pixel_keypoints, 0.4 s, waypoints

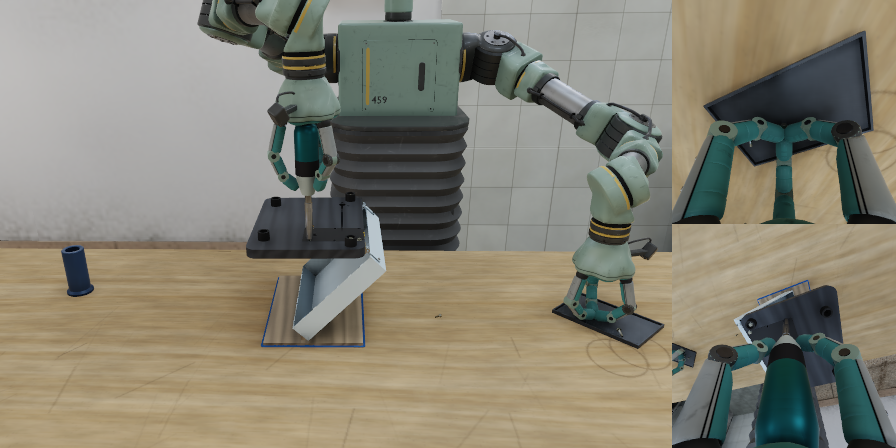R -37 -67 840, 4 92 39, -63 -28 72, 22, tips 0 -19 146, 21 11 147, -11 9 146. L 440 161 970, 1 93 37, 72 25 -64, 0, tips 0 9 131, 7 -4 131, -7 -4 130. Base. Camera 515, -1 -93 -37

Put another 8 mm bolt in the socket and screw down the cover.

R469311501480435507469430494t500525485i467479477m528483476 L768532494760630496751626492t500498499i497502499m501500499 B500500500
